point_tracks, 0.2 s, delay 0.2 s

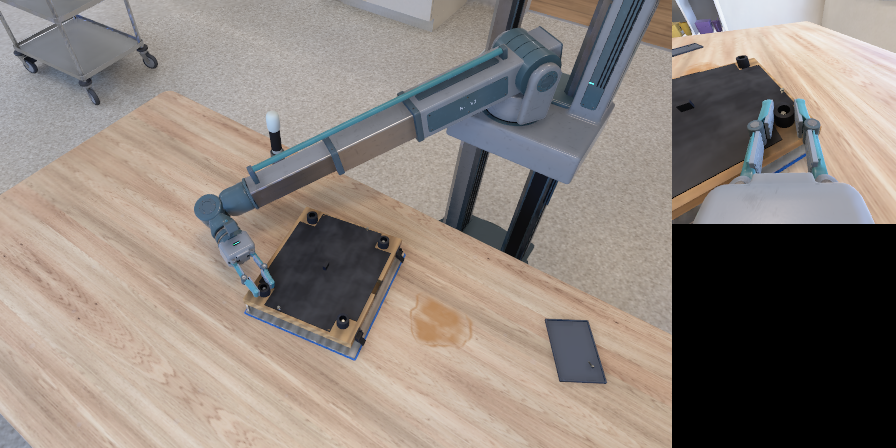R -166 138 1143, 58 73 -37, -81 45 -37, 26. Base. Camera 1032, -2 -65 -76
0: (234.1, 244.4, 1.187)
1: (269.7, 279.2, 1.151)
2: (252.0, 289.3, 1.134)
base: (0.000, 0.000, 0.000)

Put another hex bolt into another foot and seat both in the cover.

0: (234.1, 244.4, 1.187)
1: (264.7, 282.1, 1.146)
2: (257.0, 286.5, 1.139)
